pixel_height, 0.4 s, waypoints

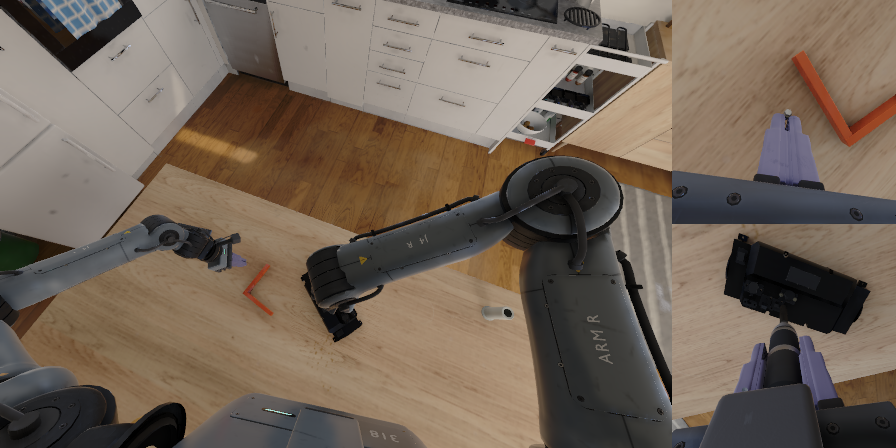R 5 641 47, 2 100 -1, -87 2 49, 30. L -337 788 172, 31 95 -5, 20 -12 -97, 2. Base. Head 10 68. Camera 857, 0 93 38, 100 0 0

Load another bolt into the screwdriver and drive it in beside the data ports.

R337295216500500500471 L282276077512508461501 B500500500 E501500
